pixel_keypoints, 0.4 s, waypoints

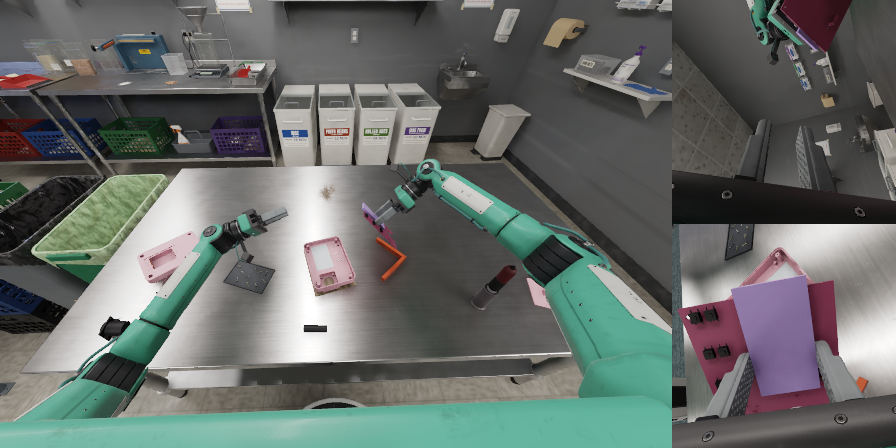R 142 -21 765, -70 63 34, 10 -38 92, 56. L -164 -36 708, 91 -40 11, -4 19 98, 24. Base. Camera 700, 0 -70 -72

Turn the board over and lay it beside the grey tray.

R533446485500475445500475442 L410504500448484500445478500 B500500500
